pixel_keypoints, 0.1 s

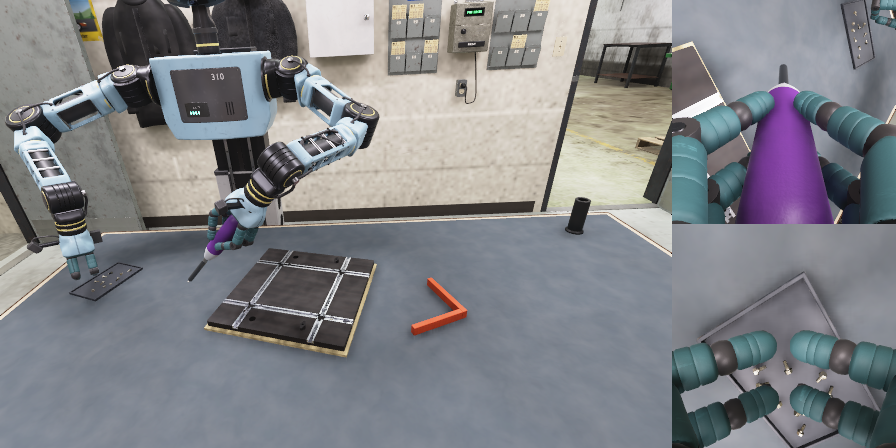R -644 139 914, -3 91 40, -61 -33 71, 6, tips 19 -11 109, 19 11 109, -19 11 109, -19 -11 109. L -243 32 758, -64 64 43, -61 -76 23, 11, tips 19 13 130, 19 -14 130, -19 -10 129, -19 10 129. Base. Camera 548, -5 -89 -46

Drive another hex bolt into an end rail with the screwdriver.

R242516503256582502252576498t500500500i500500500m500500500r500500500 L435448454409511464413521461t499488495i503521489m503516492r503486493 B500500500
